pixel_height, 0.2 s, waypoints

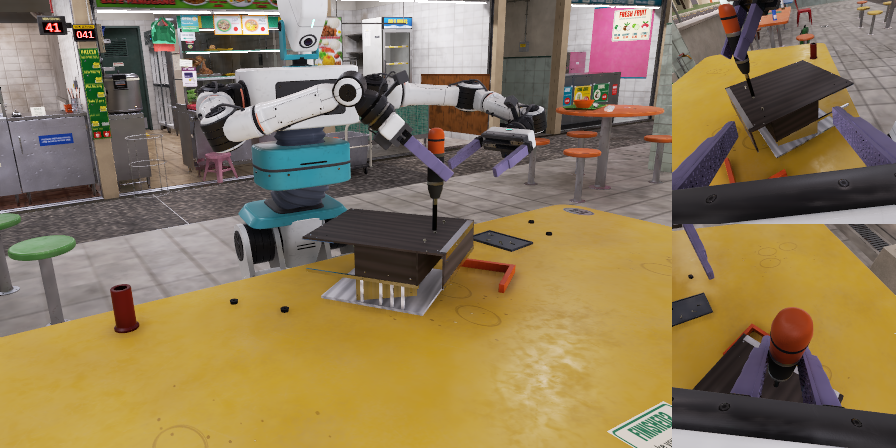R 216 228 1109, 74 68 0, 0 0 -100, 34. L 334 262 1322, -74 36 -56, -60 0 80, 128. Base. Camera 500, -1 29 96, 100 4 0

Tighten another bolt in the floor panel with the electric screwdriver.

R442170273499501500466 L473166238500500500501 B499500500
